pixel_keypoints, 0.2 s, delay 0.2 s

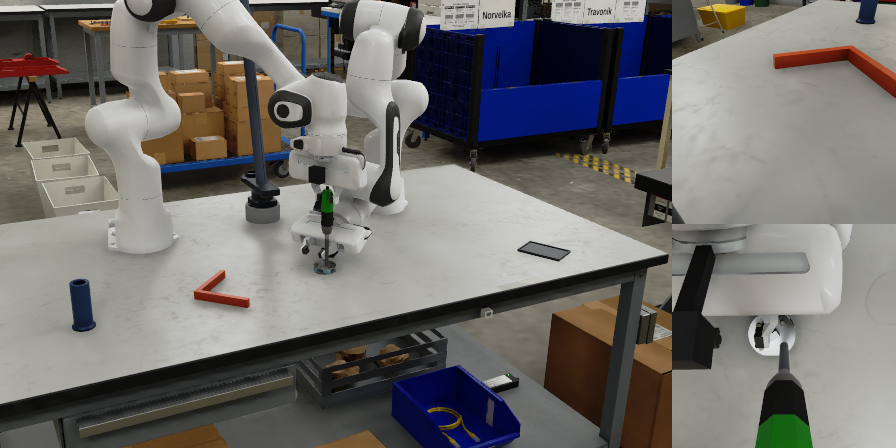R -21 -64 1816, -1 94 33, 82 20 -53, 27. L -53 68 1909, -52 57 -63, -83 -18 52, 40. Camera 749, 1 -94 -34

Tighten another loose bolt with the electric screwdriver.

R480368492476441489482444496 L502500501469539501487546503
